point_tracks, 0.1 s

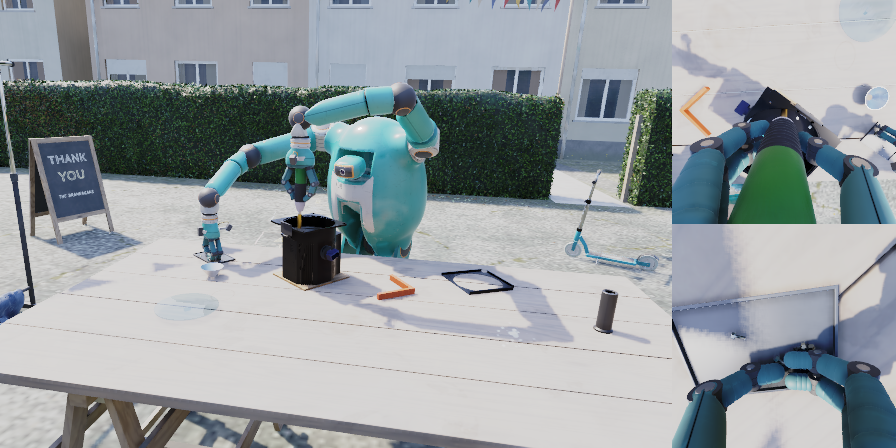R -456 134 1712, -3 97 26, 63 22 -75, 0, tips 0 -8 127, 12 8 129, -12 8 129. L -112 -87 1442, -3 98 21, -96 -9 26, 26, tips 0 21 144, 12 -23 146, -12 -21 146. Base. Camera 587, 3 -97 -26
0: (209.2, 227.9, 1.681)
1: (209.5, 258.7, 1.719)
2: (211.8, 260.2, 1.704)
3: (0.000, -0.008, 0.127)
4: (0.012, 0.008, 0.129)
5: (-0.012, 0.008, 0.129)
10: (299.3, 155.8, 1.417)
11: (291.8, 194.4, 1.448)
12: (305.8, 195.4, 1.436)
13: (0.000, 0.021, 0.144)
14: (0.012, -0.023, 0.146)
15: (-0.012, -0.021, 0.146)
base: (0.000, 0.000, 0.000)

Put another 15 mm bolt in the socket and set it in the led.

0: (209.2, 228.0, 1.680)
1: (209.5, 258.7, 1.719)
2: (211.8, 260.2, 1.704)
3: (0.000, -0.007, 0.127)
4: (0.012, 0.006, 0.129)
5: (-0.012, 0.006, 0.129)
10: (299.1, 155.5, 1.416)
11: (293.7, 194.3, 1.445)
12: (303.3, 195.0, 1.437)
13: (0.000, 0.001, 0.136)
14: (0.012, -0.006, 0.141)
15: (-0.012, -0.007, 0.141)
